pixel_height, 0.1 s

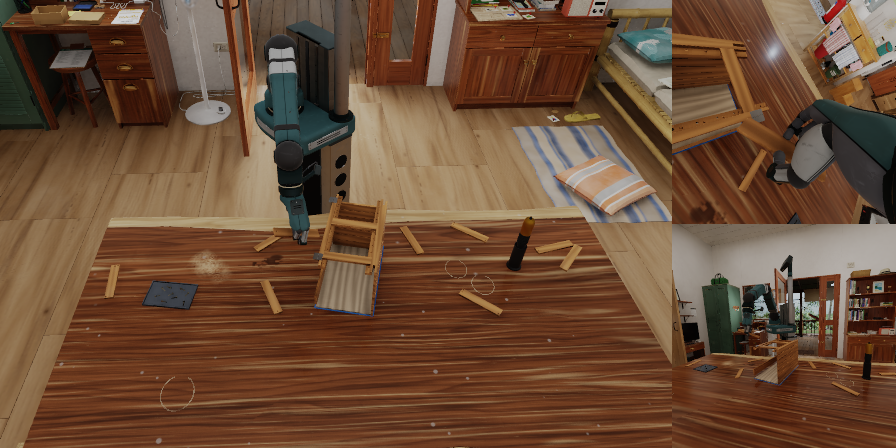R -101 1014 1025, -17 96 23, 29 27 -92, 12, tips 18 27 107, 18 64 108, 6 45 62. Base. Camera 1282, 1 69 73, 100 -1 0

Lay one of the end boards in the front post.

R308236262492514490488t499502499i501494498m500500500 B500500500
